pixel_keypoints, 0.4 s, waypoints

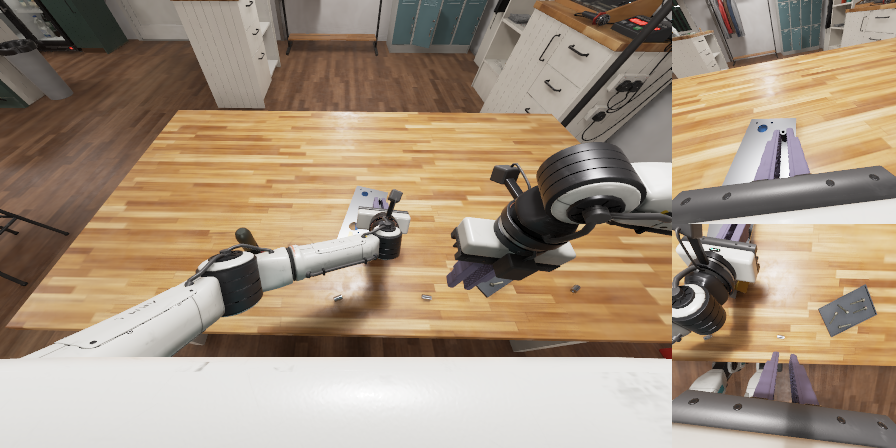R 239 108 429, 0 57 82, 99 12 -8, 20. L 137 -69 707, 12 -41 90, 99 11 -8, 11. Base. Head 0 55. Camera 575, 0 -57 -82

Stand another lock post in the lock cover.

R660539500612581500633585500 L545490507545469507538467506 B500500500
